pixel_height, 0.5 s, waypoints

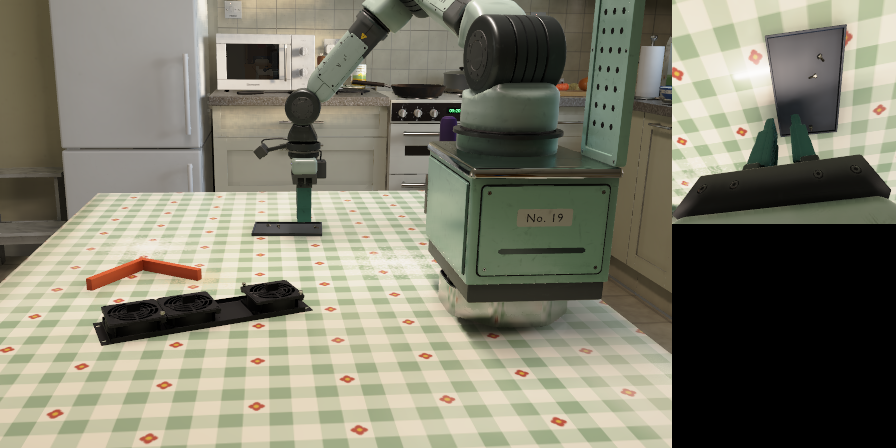R -63 355 1430, 1 100 -1, -10 1 100, 22. Camera 400, 0 25 97, 100 -1 0

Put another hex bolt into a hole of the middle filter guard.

R309211040501488500500
